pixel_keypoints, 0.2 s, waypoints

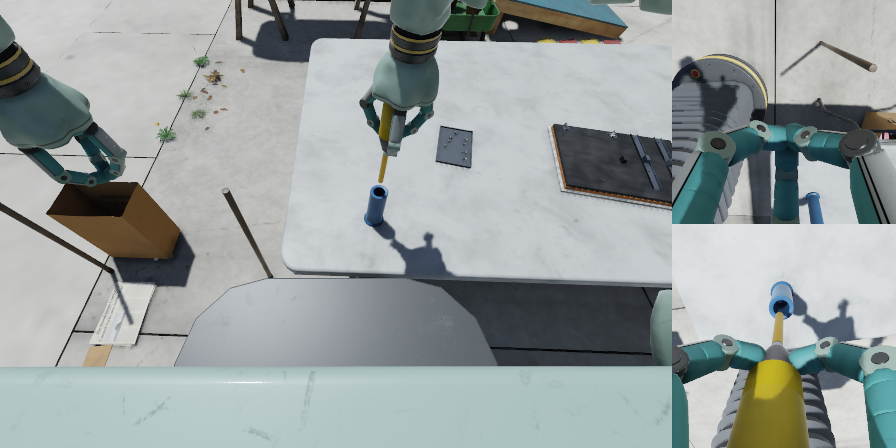R 97 -145 502, 0 51 86, 76 56 -33, 22, tips 0 -23 134, 13 5 133, -17 11 135. L -345 -74 440, 0 52 86, -49 -74 45, 0, tips 0 6 143, 3 -1 141, -5 0 141. Base. Head 0 59. Camera 1368, 0 -52 -86

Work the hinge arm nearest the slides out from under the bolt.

R569289540549378526561389536t500526475i486491490m527474468 L202322500270416503272435496t500488492i485508489m517506489 B500500500
